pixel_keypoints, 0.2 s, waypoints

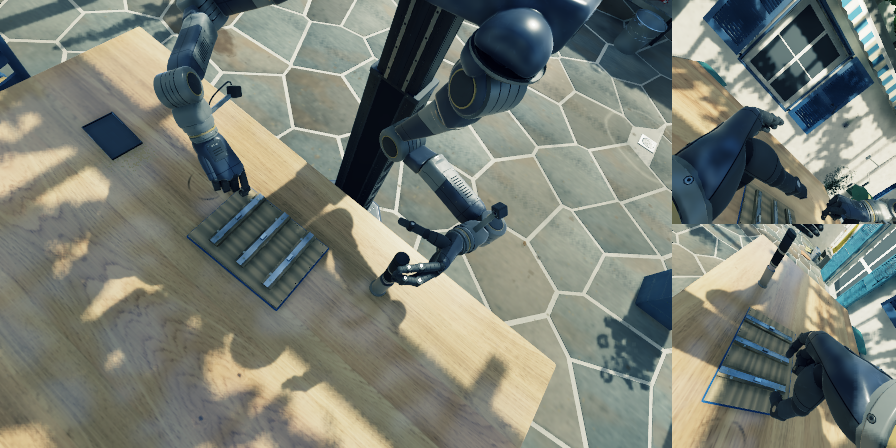R -248 -100 823, -17 42 89, 66 72 -21, 39, tips 15 9 115, 15 84 117, 6 43 74, -10 41 66, -21 39 59. L 134 45 689, -96 -25 -13, 14 -82 55, 96, tips 15 12 123, 21 -104 125, 4 -106 125, -12 -107 122, -28 -103 103. Base. Camera 907, 17 -42 -89

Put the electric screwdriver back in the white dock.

R391391500390425499403447501t500500500m500500499l500500500 L633543438576483439575561432t500499500i500499499m500500500r500500500l500499500 B500500500
